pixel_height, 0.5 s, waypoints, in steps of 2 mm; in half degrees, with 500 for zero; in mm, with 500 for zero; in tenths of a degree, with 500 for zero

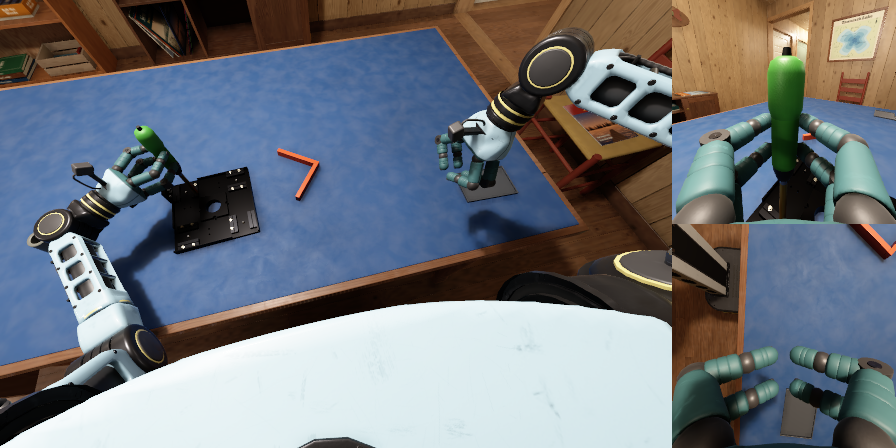R 224 418 312, -25 97 -8, -33 0 95, 9, tips 19 -13 109, 19 13 109, -19 13 109, -19 -13 109. L -383 447 384, 62 -4 79, 79 -1 -62, 22, tips 19 20 130, 19 -18 130, -19 -18 130, -19 20 131. Base. Camera 1369, 0 90 44, 100 0 0

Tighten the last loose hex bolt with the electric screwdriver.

R448175476500500500499t500500500i500499500m500500500r500500500 L156148470499500499485t500473486i499539476m499541473r499458473 B500500500
